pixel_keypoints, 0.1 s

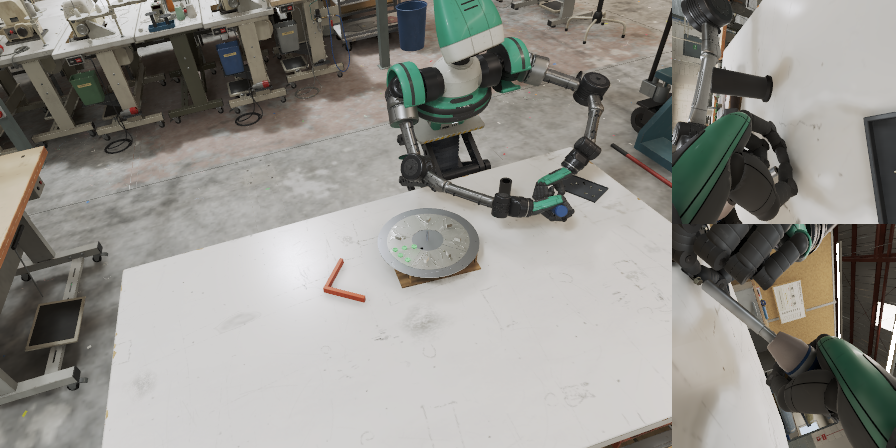R 722 -4 1417, 74 67 -1, 66 -74 -13, 0, tips 36 64 103, 20 37 69, 5 35 70, -9 31 65, -21 30 63. L 707 -58 1552, 0 98 18, 97 4 -24, 0, tips 19 -38 106, 21 -51 107, 6 -45 63, -10 -43 56, -22 -42 51. Base. Camera 1064, -13 -74 -66

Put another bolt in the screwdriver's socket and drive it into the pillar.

R704456501730500501735493501t499502499i501508487m500508488r498509486l500509484 L711421501711474501705474501t501496498i500505497m500500500r500500500l501501501
